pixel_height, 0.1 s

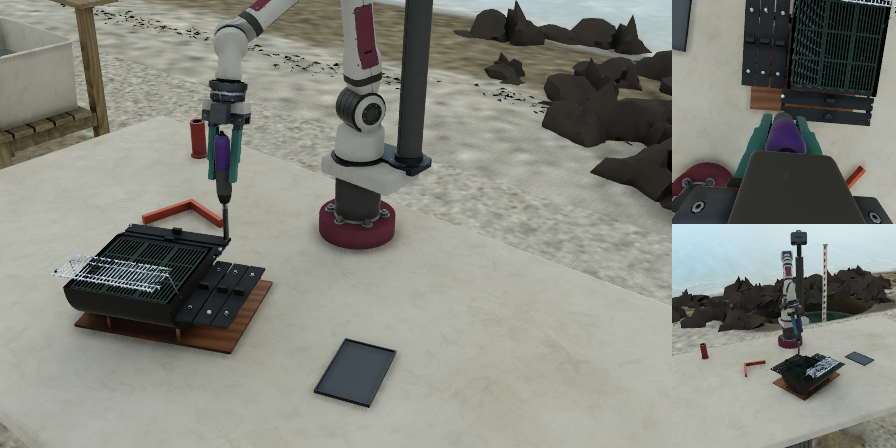R -202 606 1274, -8 96 -25, -97 -2 25, 29. Camera 839, 1 49 87, 100 -1 0

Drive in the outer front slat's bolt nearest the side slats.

R222175231500500500471
